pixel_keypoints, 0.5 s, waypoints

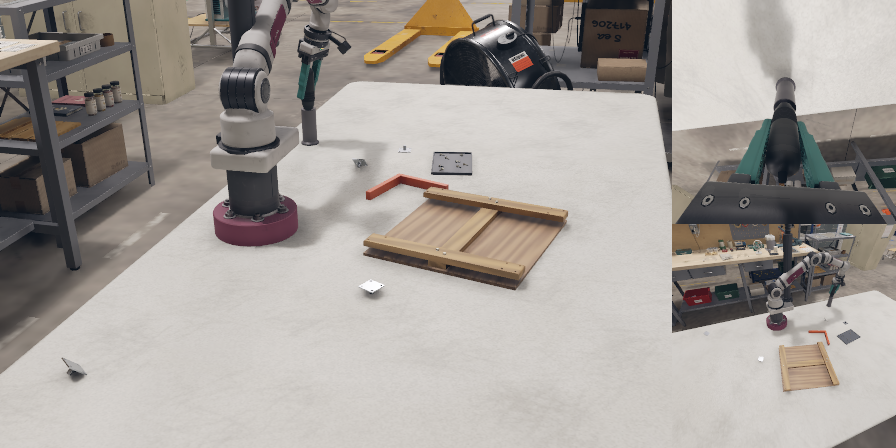R -78 -344 2028, -20 82 54, -55 36 -75, 36. Camera 1419, -4 -91 -41

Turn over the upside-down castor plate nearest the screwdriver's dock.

R478238500478297504461308495
